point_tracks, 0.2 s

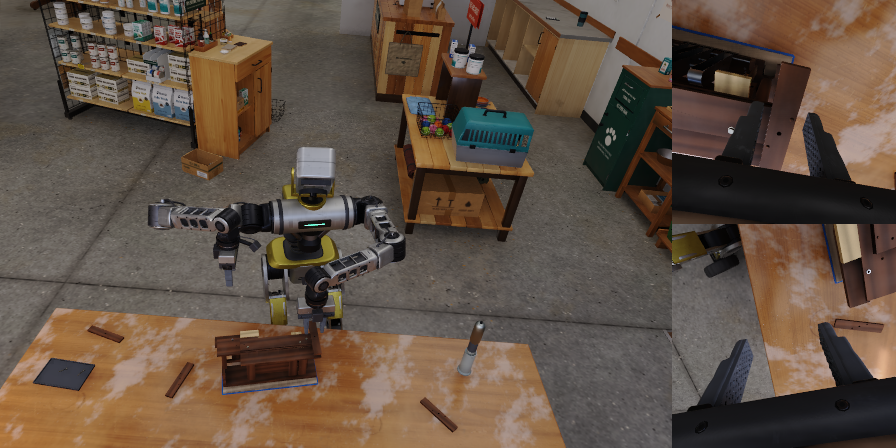R -330 159 1528, -7 81 58, 6 59 -81, 62. L -69 329 1529, -8 81 58, 98 -4 19, 38. Base. Camera 1346, 8 -81 -58
0: (227.6, 243.8, 1.458)
1: (231.2, 265.2, 1.561)
2: (228.2, 282.8, 1.495)
10: (315.2, 300.4, 1.460)
11: (322.2, 327.0, 1.535)
12: (303.9, 328.6, 1.524)
base: (0.000, 0.000, 0.000)

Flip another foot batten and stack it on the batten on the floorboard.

0: (220.4, 247.0, 1.468)
1: (223.3, 268.0, 1.571)
2: (222.5, 285.6, 1.505)
10: (317.1, 294.4, 1.450)
11: (324.1, 321.3, 1.526)
12: (305.7, 323.2, 1.514)
